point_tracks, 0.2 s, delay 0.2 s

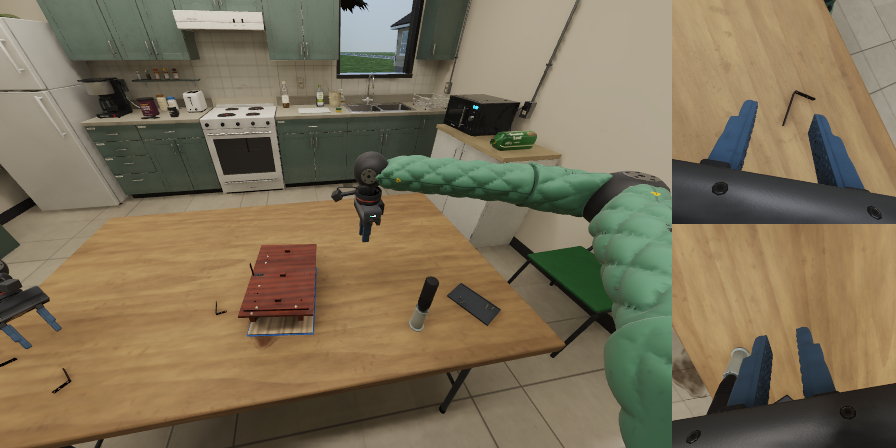R 85 32 707, -1 80 59, -16 -59 79, 22. L -777 294 618, 56 81 16, -42 44 -79, 45. Base. Camera 1489, 0 -80 -60
0: (366.7, 199.4, 0.635)
1: (365.1, 238.2, 0.690)
2: (361.4, 229.5, 0.724)
10: (5.3, 299.8, 0.599)
11: (22.6, 345.0, 0.593)
12: (57.5, 324.7, 0.644)
base: (0.000, 0.000, 0.000)

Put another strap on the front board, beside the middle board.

0: (366.5, 199.4, 0.636)
1: (365.0, 238.2, 0.690)
2: (361.3, 229.5, 0.724)
10: (7.3, 317.2, 0.617)
11: (22.9, 361.8, 0.607)
12: (56.7, 340.9, 0.651)
